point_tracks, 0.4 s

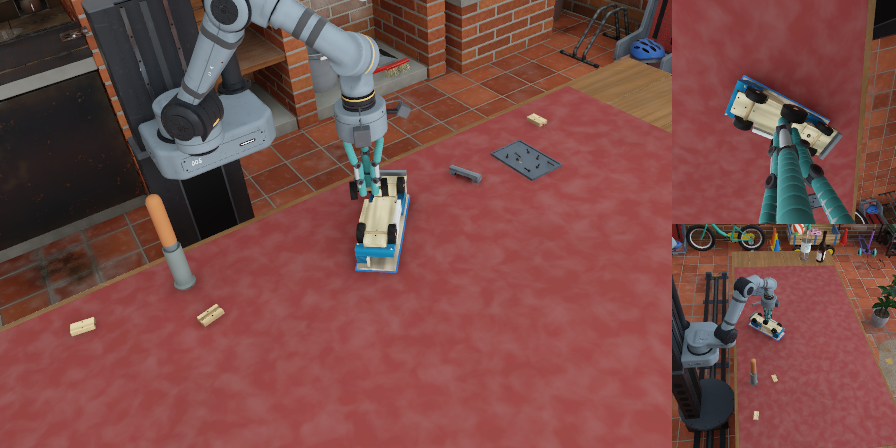R 69 -77 1303, 13 77 63, -86 -23 45, 14. Base. Camera 906, -13 -77 -63
0: (362.2, 137.7, 1.227)
1: (374.9, 188.0, 1.295)
2: (360.6, 184.7, 1.310)
base: (0.000, 0.000, 0.000)

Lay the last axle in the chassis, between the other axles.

0: (376.8, 134.2, 1.280)
1: (386.7, 183.1, 1.347)
2: (376.1, 179.0, 1.364)
